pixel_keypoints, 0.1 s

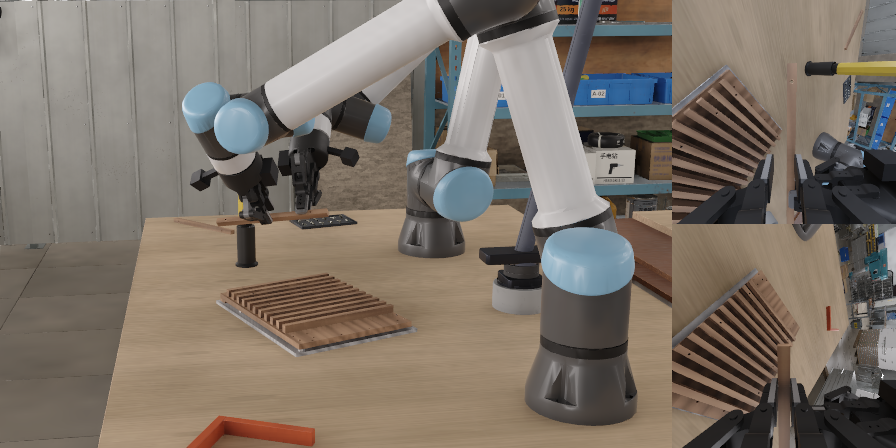R -58 -35 1700, -6 83 -56, -25 -55 -80, 12. L -128 -28 1663, 26 55 80, 7 -83 55, 22. Camera 539, 0 -97 -23

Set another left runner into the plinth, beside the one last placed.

R472392500468474497465465503 L408414508431459507429489508
